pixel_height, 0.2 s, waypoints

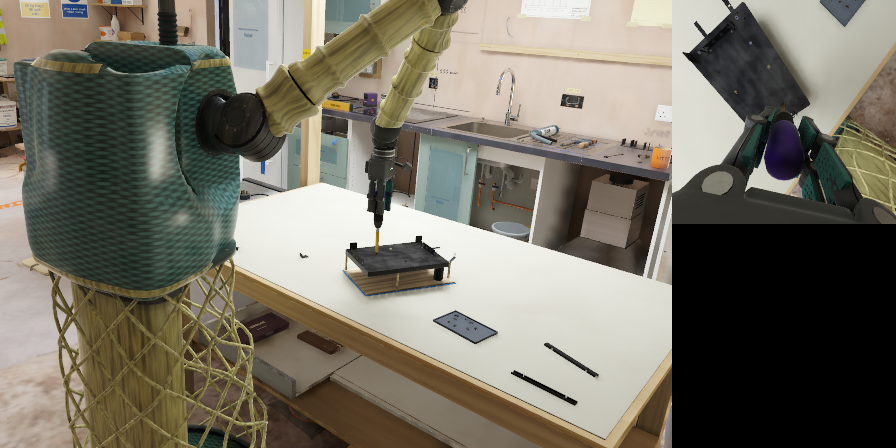R 151 537 1674, -1 100 1, -51 0 -86, 32. Base. Camera 800, 1 34 94, 100 -4 0

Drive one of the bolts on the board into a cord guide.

R363199264500449501468 B500500500
